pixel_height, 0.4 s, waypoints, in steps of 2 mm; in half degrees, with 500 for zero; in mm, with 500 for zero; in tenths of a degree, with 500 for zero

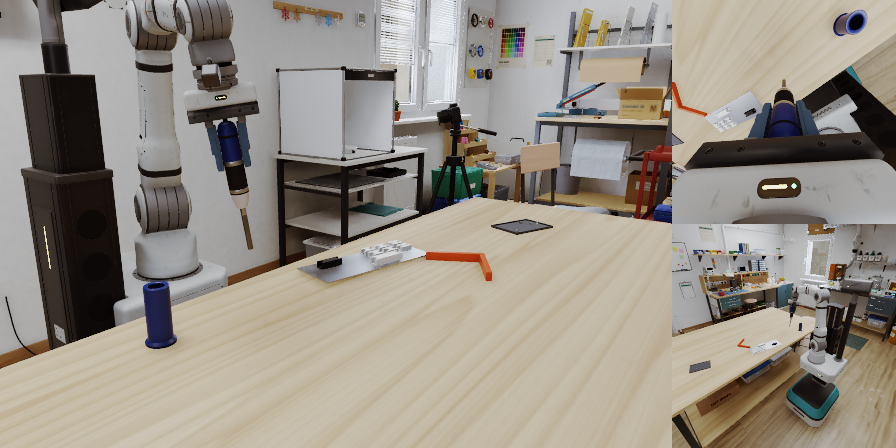R -171 117 863, 12 99 10, -97 14 -21, 33. Base. Camera 1147, 0 25 97, 100 0 0

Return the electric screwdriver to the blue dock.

R148160522490510514467 B500500500
